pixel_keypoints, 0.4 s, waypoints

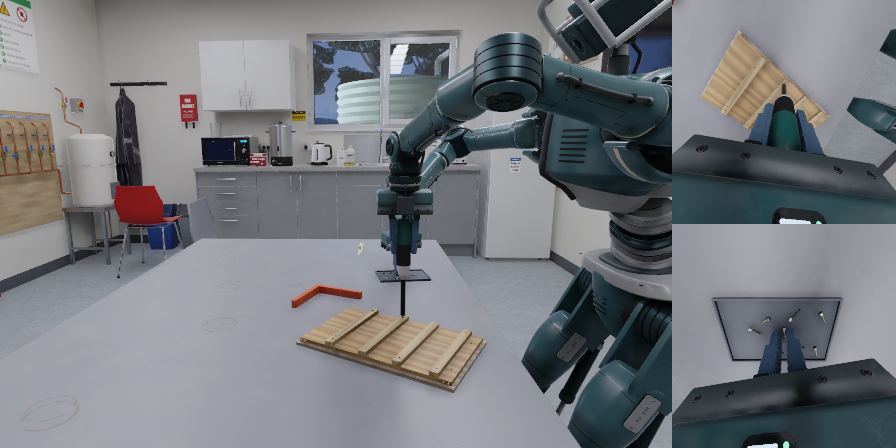R 191 140 1300, -1 97 23, -95 6 -30, 9. L 142 49 913, 2 98 19, 100 0 -8, 30. Base. Camera 404, -1 -98 -19

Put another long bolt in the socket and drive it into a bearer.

R563512504568569501556571499 L567454500570539502561538499 B500500500
